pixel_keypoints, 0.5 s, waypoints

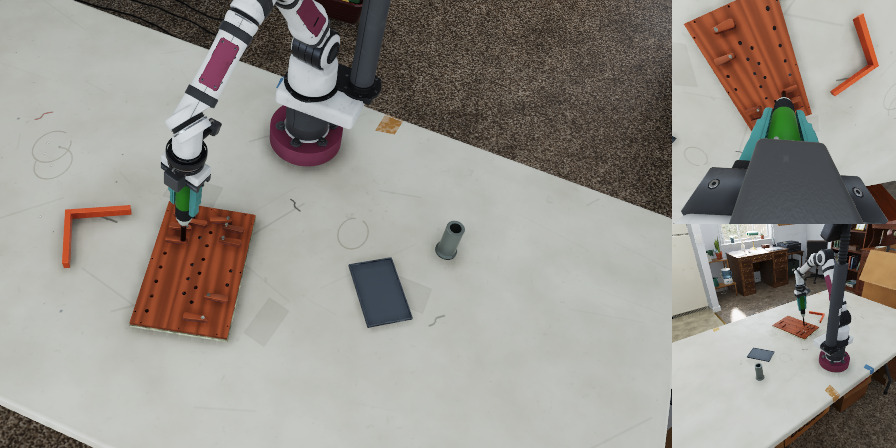R -286 -38 1323, -21 51 84, -82 -56 14, 34. Camera 1255, 11 -57 -82

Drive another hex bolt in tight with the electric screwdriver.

R371437497364485501355474495
